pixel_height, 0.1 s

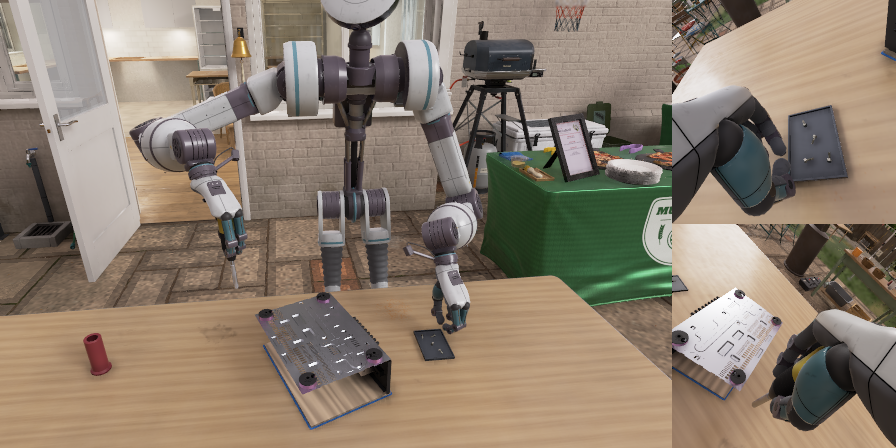R -259 487 941, 0 100 0, 54 0 -84, 25, tips 20 33 153, 34 78 154, 8 80 154. L 286 752 966, -11 99 0, -42 -5 91, 0, tips 24 -45 133, 27 -72 136, 8 -54 93. Base. Camera 782, 0 42 91, 100 1 0

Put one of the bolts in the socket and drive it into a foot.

R229244296500500500485t503532489i497484495m500484493 L441327023500495501500t500500500i500500500m500500500 B500500500
